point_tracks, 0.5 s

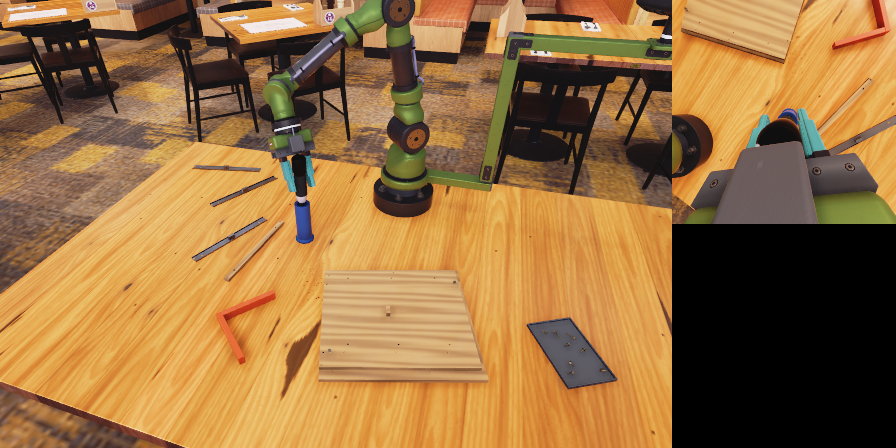R -83 -95 1042, 22 95 22, -89 29 -35, 39. Camera 720, -2 -80 -60
0: (288.0, 133.2, 1.016)
1: (311.6, 180.1, 1.052)
2: (288.9, 186.4, 1.032)

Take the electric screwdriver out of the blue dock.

0: (284.3, 98.9, 0.958)
1: (307.4, 150.4, 0.992)
2: (287.4, 155.4, 0.976)
